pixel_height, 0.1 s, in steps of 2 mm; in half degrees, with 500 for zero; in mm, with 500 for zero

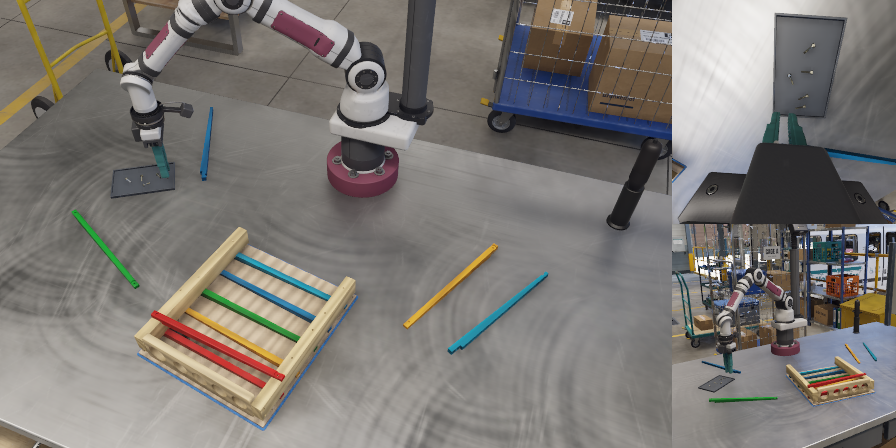R -418 931 1054, 0 100 0, -14 0 99, 12. Camera 1741, -2 73 68, 100 2 0

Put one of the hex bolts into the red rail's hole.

R160168403500473500504
